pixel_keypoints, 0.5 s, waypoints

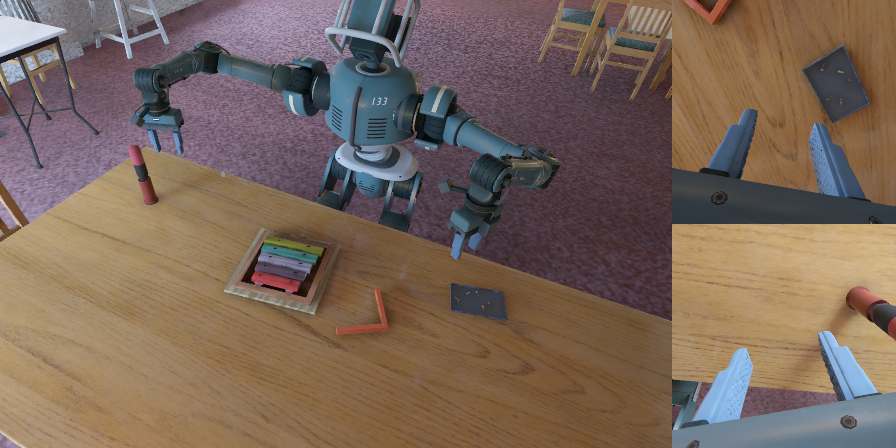R -490 -222 1274, -1 74 67, -99 -9 8, 58. L 291 55 977, -3 74 68, 83 -36 43, 46. Base. Camera 1718, 3 -74 -67

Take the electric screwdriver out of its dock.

R279307525302368517283358530 L641475500
